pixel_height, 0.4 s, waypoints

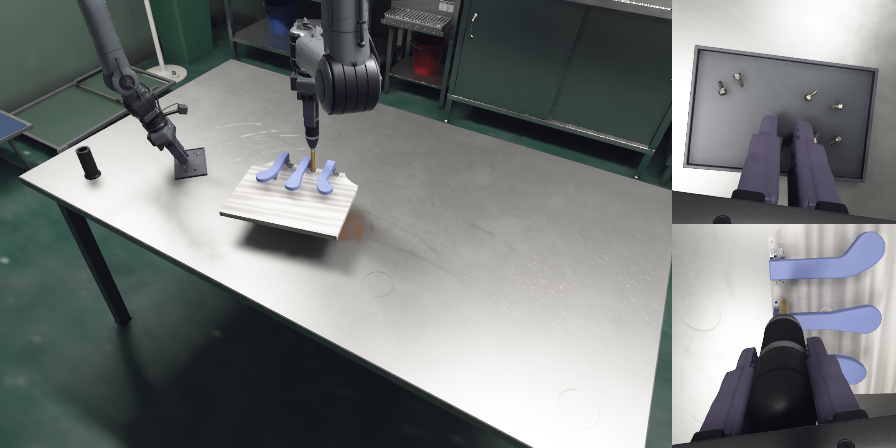R -57 643 1098, 0 100 1, -14 1 -99, 36. L -463 871 1244, 37 92 7, 19 0 -98, 13. Base. Camera 900, 1 68 74, 100 -1 0

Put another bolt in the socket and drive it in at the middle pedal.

R311115257499500500464 L184153038494500532518 B500500500
